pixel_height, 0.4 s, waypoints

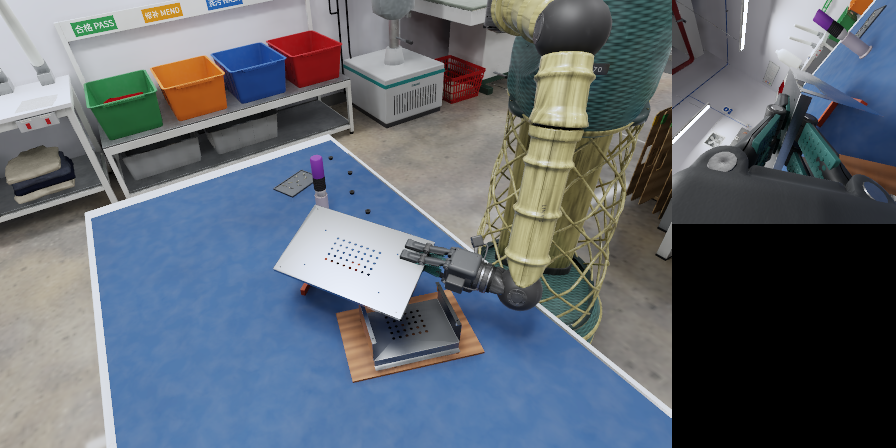R 106 652 715, -88 -9 47, 4 96 26, 0. Base. Camera 831, -6 61 79, 100 9 0

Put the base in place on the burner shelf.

R432254172503460532501 B500500500
